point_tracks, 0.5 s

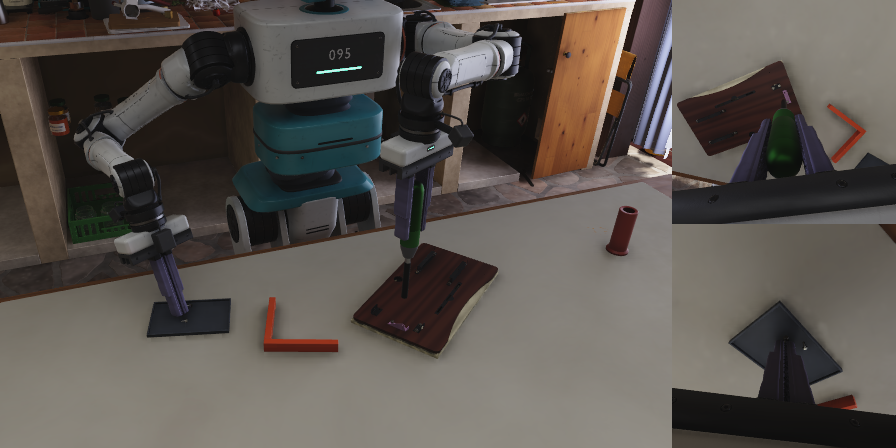R -298 159 1183, 24 93 28, 67 -37 64, 2. L 124 5 1047, -2 85 52, -71 35 -61, 32. Base. Camera 774, 2 -85 -52
0: (157.0, 248.7, 1.150)
1: (172.6, 309.7, 1.176)
2: (182.5, 304.3, 1.190)
10: (415.7, 160.8, 0.985)
11: (399.3, 231.4, 1.031)
12: (419.2, 220.2, 1.063)
base: (0.000, 0.000, 0.000)

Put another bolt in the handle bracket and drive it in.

0: (158.7, 235.9, 1.131)
1: (176.6, 297.3, 1.160)
2: (184.8, 292.3, 1.174)
10: (415.7, 160.1, 0.984)
11: (405.5, 227.3, 1.040)
12: (413.2, 223.0, 1.053)
